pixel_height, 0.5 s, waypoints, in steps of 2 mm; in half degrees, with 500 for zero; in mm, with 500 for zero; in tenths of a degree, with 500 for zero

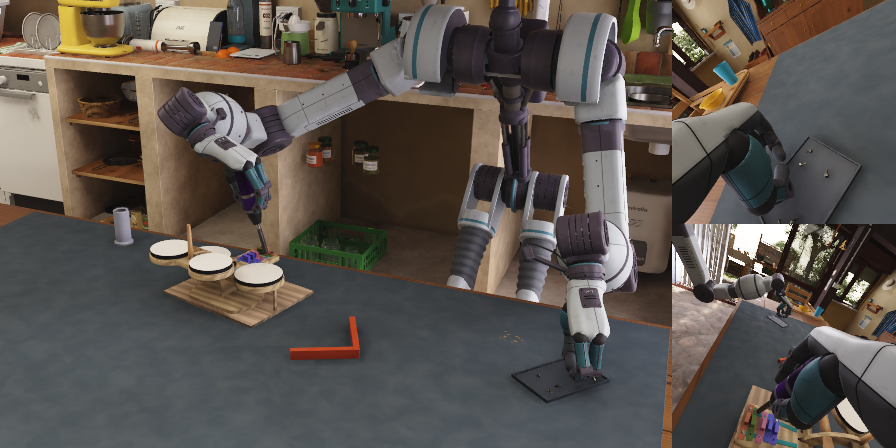R -181 590 1622, 25 97 -1, 72 -20 -66, 24, tips 21 35 153, 33 77 154, 9 82 154. L 427 758 1198, -3 100 -3, -4 3 100, 0, tips 24 -45 133, 27 -72 135, 8 -54 93. Base. Camera 1547, 0 37 93, 100 0 0

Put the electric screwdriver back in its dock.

R251201479500500500486t502525492i499491497m500486494 L574374394499501499500t500500500i500501500m500499500 B500501500
